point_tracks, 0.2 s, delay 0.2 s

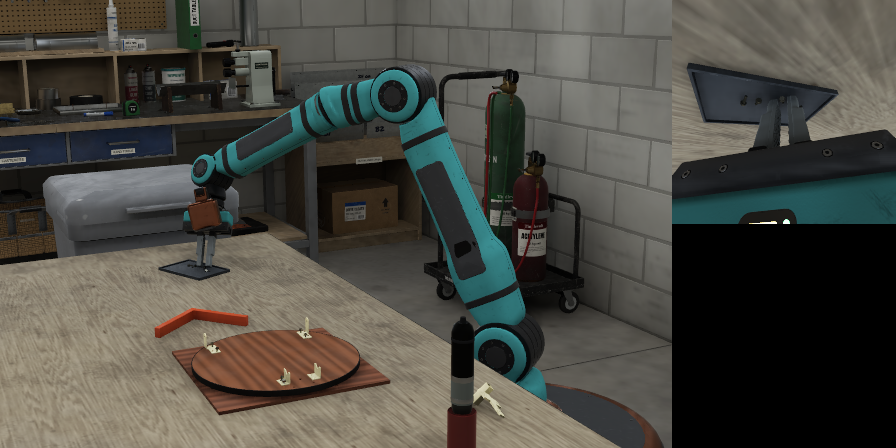R -313 91 2366, -5 96 -27, 99 1 -15, 10. Camera 644, -2 -97 -23
0: (208.0, 212.8, 2.399)
1: (197.3, 260.9, 2.369)
2: (209.7, 261.1, 2.364)

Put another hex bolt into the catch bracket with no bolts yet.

0: (209.7, 209.4, 2.406)
1: (194.8, 256.0, 2.368)
2: (211.4, 256.6, 2.361)
